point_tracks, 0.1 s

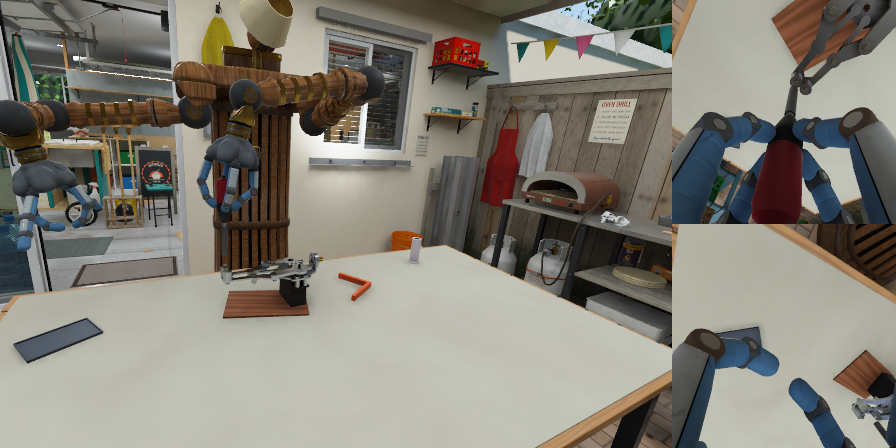R -700 13 874, 18 91 36, 98 -21 4, 22, tips 0 -20 163, 146 0 158, 0 21 163, -146 0 157. L -298 -53 885, -25 96 16, 88 16 44, 31, tips 0 26 176, 24 -2 176, -2 -25 176, -26 2 177. Base. Camera 540, 7 -96 -27
0: (46.2, 184.1, 0.830)
1: (60.8, 229.4, 0.873)
2: (76.7, 226.1, 0.874)
3: (0.000, -0.020, 0.163)
4: (0.146, 0.000, 0.158)
5: (0.000, 0.021, 0.163)
6: (-0.146, 0.000, 0.157)
10: (232.1, 158.6, 0.866)
11: (232.8, 204.8, 0.896)
12: (213.0, 201.2, 0.873)
13: (0.000, 0.026, 0.176)
14: (0.024, -0.002, 0.176)
15: (-0.002, -0.025, 0.176)
16: (-0.026, 0.002, 0.177)
base: (0.000, 0.000, 0.000)

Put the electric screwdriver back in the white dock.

0: (46.2, 184.1, 0.830)
1: (60.7, 229.4, 0.873)
2: (76.8, 226.1, 0.874)
4: (0.145, 0.000, 0.158)
5: (0.000, 0.020, 0.163)
6: (-0.147, 0.000, 0.157)
10: (232.6, 156.7, 0.865)
11: (230.5, 202.4, 0.892)
12: (216.4, 199.9, 0.876)
13: (0.000, 0.005, 0.164)
14: (-0.005, -0.001, 0.157)
15: (-0.001, 0.005, 0.158)
16: (0.005, -0.001, 0.158)
